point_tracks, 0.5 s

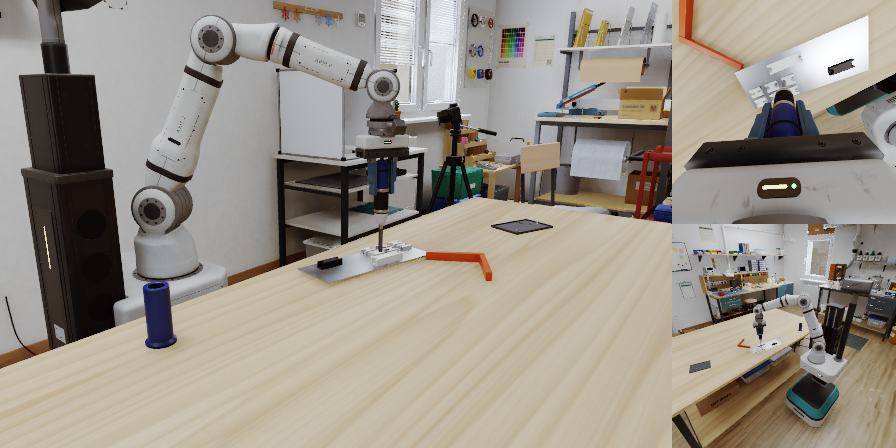R 103 -79 1171, 1 97 25, -92 10 -37, 33. Base. Camera 1147, 0 -97 -25
0: (381.7, 134.1, 1.140)
1: (391.2, 187.0, 1.181)
2: (370.2, 188.8, 1.161)
base: (0.000, 0.000, 0.000)

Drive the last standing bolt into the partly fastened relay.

0: (384.3, 133.4, 1.146)
1: (386.0, 186.8, 1.179)
2: (378.1, 187.3, 1.171)
